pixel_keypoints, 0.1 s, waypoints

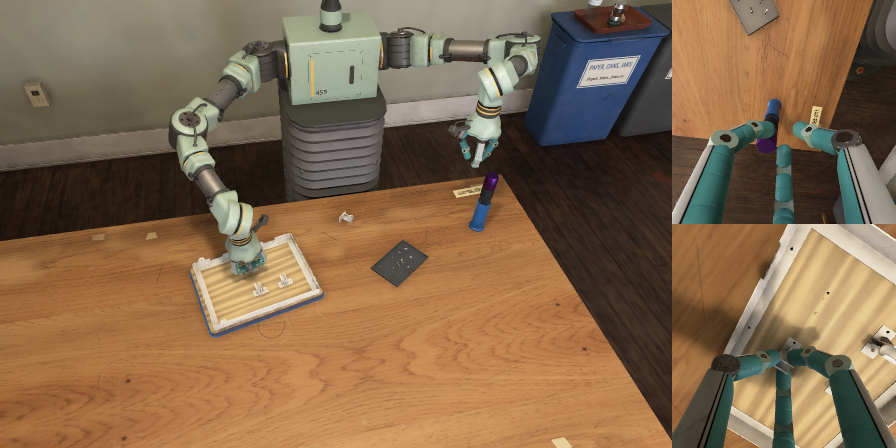R -242 110 1427, -1 52 85, 44 77 -47, 11, tips 0 -14 144, 12 6 144, -12 6 144. L 381 -181 1416, -1 68 73, -77 -48 43, 24, tips 0 20 147, 18 -10 146, -17 -10 146. Base. Camera 1165, 2 -68 -73

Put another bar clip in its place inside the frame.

R406527501411554499413563503t500500500i499500500m501500500 L634353508617400507634409509t500500500i501500500m499499500 B500500500
